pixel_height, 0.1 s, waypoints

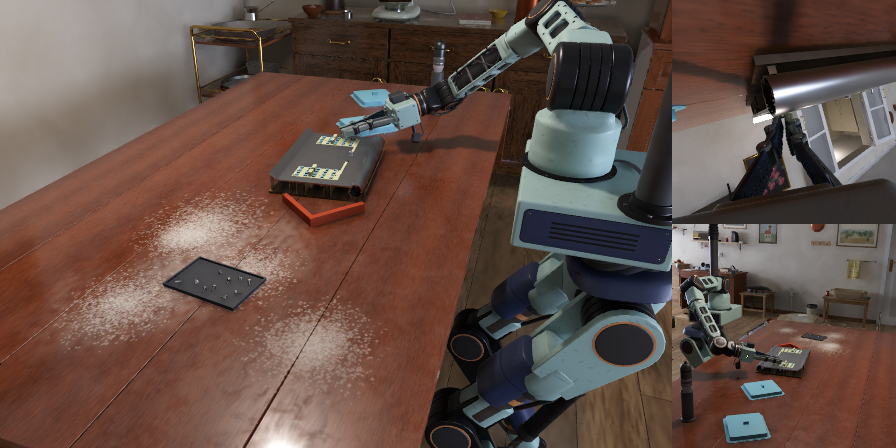R 30 493 1374, -94 28 -20, 20 -1 -98, 6. Base. Camera 554, 0 49 87, 100 0 0

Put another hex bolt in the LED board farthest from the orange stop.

R347130059500500500494 B500500500
